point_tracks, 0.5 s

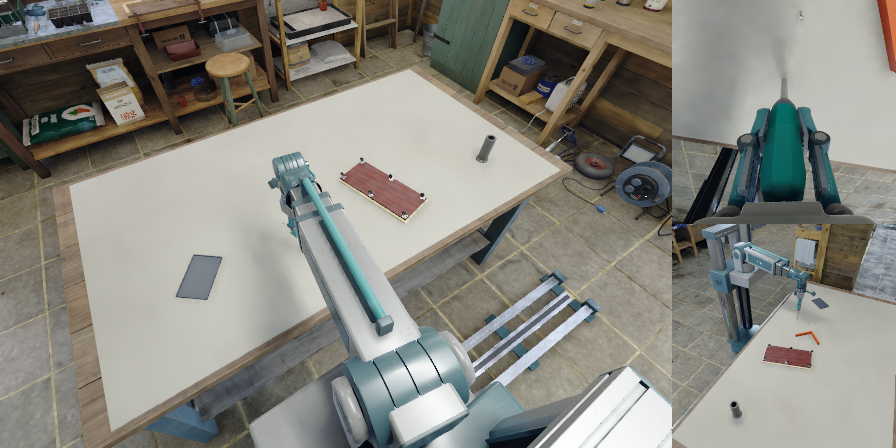R -106 11 953, 2 62 78, 68 -58 45, 28. Base. Camera 902, 0 -61 -79
0: (294.2, 198.9, 0.859)
1: (292.8, 231.8, 0.942)
2: (304.8, 222.2, 0.963)
base: (0.000, 0.000, 0.000)

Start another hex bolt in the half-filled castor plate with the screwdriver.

0: (294.1, 198.4, 0.857)
1: (296.3, 228.5, 0.947)
2: (301.3, 224.5, 0.956)
